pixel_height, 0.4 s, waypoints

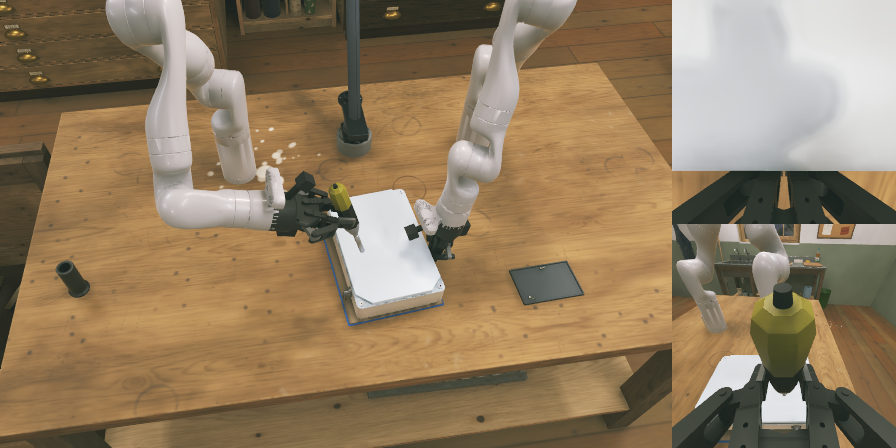R 7 849 683, 92 34 21, 23 -2 -97, 32. L 232 1105 767, -13 99 -3, -24 0 97, 2. Camera 1131, 0 79 61, 100 0 0

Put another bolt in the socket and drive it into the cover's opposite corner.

R340213283500500500468 L435252026500500500498
